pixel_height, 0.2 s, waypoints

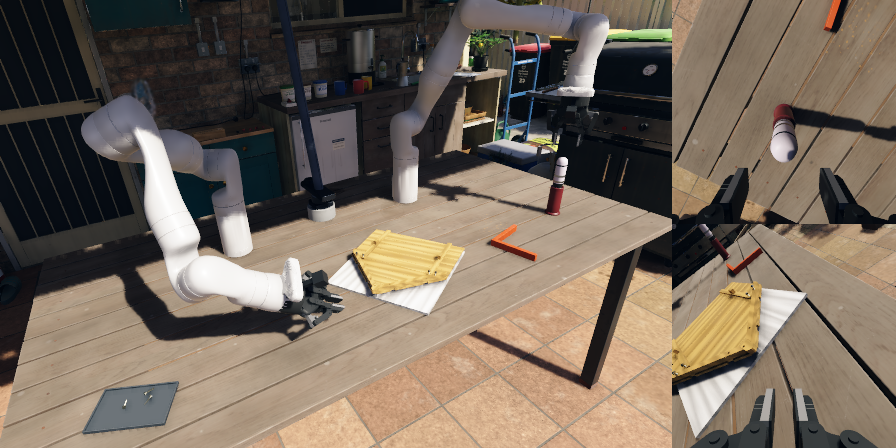R -47 569 713, 72 55 42, 15 46 -87, 14. L 691 385 1219, 0 100 0, -85 0 53, 56. Camera 641, -3 46 89, 100 7 0

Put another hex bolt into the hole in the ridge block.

R313310070502513513500 L566137256
